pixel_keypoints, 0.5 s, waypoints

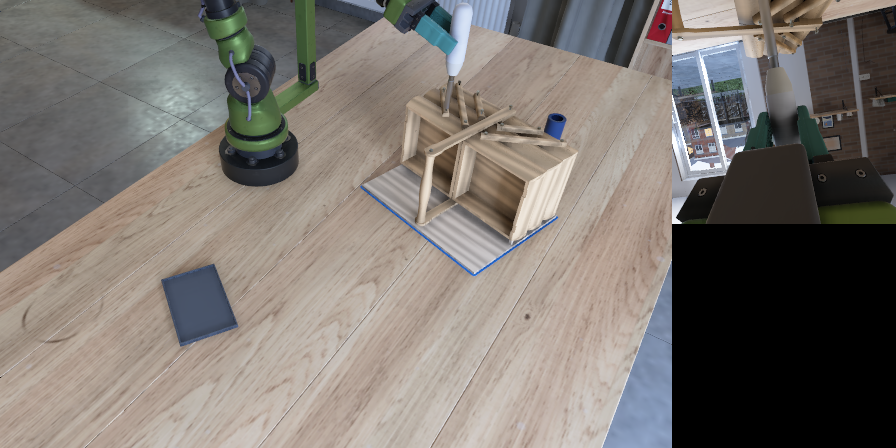R 205 -321 995, 74 66 -10, 58 -56 59, 33. Camera 1533, 1 -72 -69

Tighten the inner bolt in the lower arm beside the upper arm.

R564165503613231513618225493
